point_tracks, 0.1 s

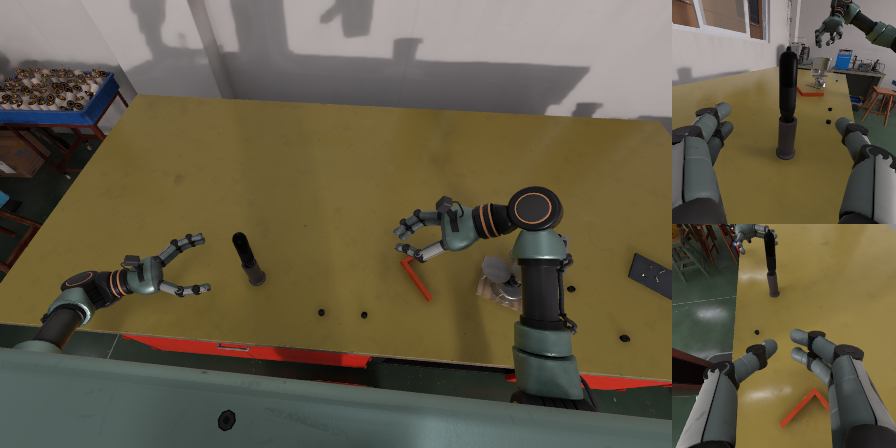R 139 33 618, -76 23 61, 18 -83 53, 14, tips 0 -16 146, 12 15 146, -12 15 146. L -322 91 709, 94 -24 25, 34 79 -51, 116, tips 0 68 146, 12 -66 147, -12 -66 147. Base. Camera 799, 0 -54 -84
0: (461.4, 225.8, 0.544)
1: (401.9, 246.0, 0.608)
2: (402.9, 231.9, 0.627)
3: (0.000, -0.016, 0.146)
4: (0.012, 0.015, 0.146)
5: (-0.012, 0.015, 0.146)
10: (143.8, 275.9, 0.679)
11: (202.6, 287.3, 0.674)
12: (196.4, 237.9, 0.744)
13: (0.000, 0.068, 0.146)
14: (0.012, -0.066, 0.147)
15: (-0.012, -0.066, 0.147)
base: (0.000, 0.000, 0.000)

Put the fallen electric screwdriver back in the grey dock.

0: (461.5, 225.9, 0.544)
1: (401.9, 245.9, 0.609)
2: (402.9, 231.9, 0.627)
3: (0.000, -0.016, 0.145)
4: (0.012, 0.015, 0.147)
5: (-0.012, 0.015, 0.147)
10: (160.2, 277.5, 0.692)
11: (216.7, 287.9, 0.679)
12: (209.8, 238.6, 0.749)
13: (0.000, 0.067, 0.146)
15: (-0.012, -0.066, 0.146)
